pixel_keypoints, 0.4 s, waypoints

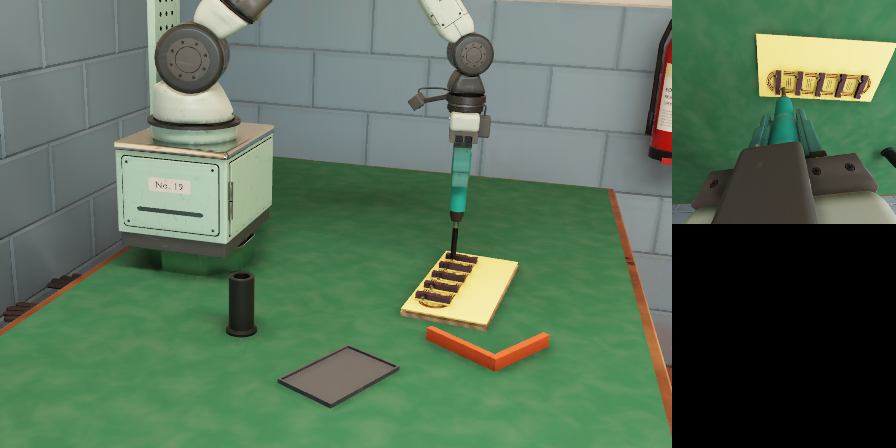R 225 -85 1513, -3 95 31, -12 30 -95, 34. Camera 552, 4 -95 -31

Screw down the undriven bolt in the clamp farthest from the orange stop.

R627329499621424489622428510
